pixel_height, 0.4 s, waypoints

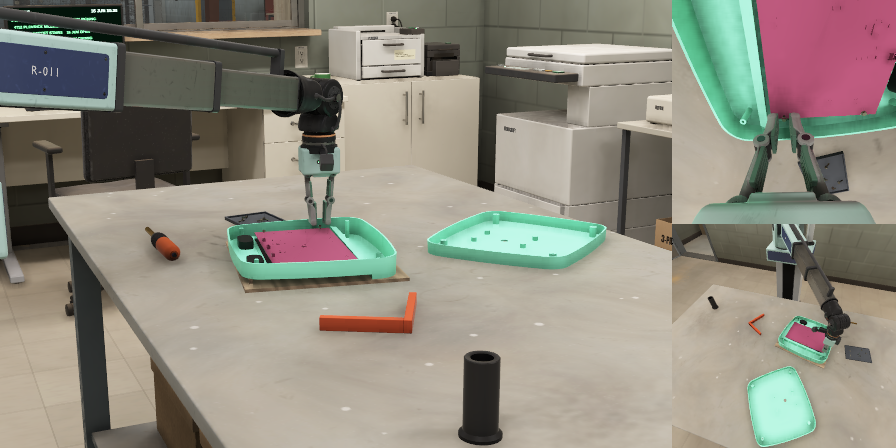R -36 420 1818, -1 100 0, -98 -1 -20, 14. Base. Camera 473, 0 23 97, 100 1 0

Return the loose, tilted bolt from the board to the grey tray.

R319220044501501499500 B500500500
